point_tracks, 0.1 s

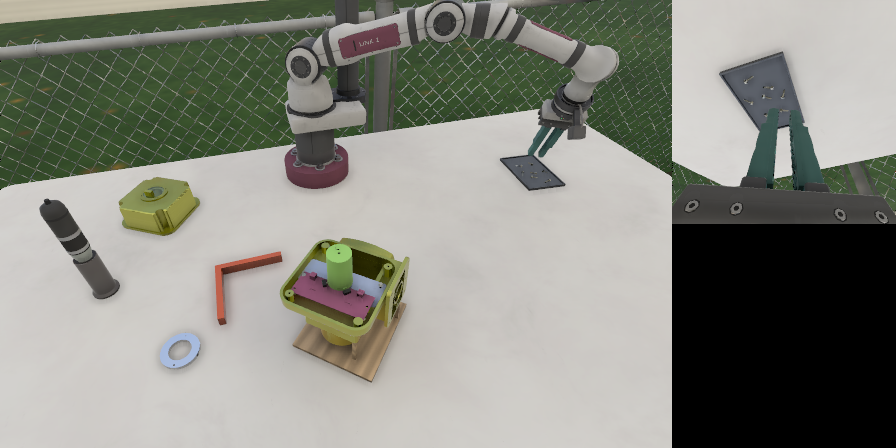R 478 -174 894, 3 47 88, -97 -18 13, 12. Camera 561, -4 -76 -65
0: (561.6, 113.1, 0.789)
1: (543.5, 151.0, 0.892)
2: (529.4, 148.9, 0.896)

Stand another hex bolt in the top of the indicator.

0: (561.0, 107.3, 0.833)
1: (545.1, 149.0, 0.927)
2: (532.1, 149.4, 0.927)
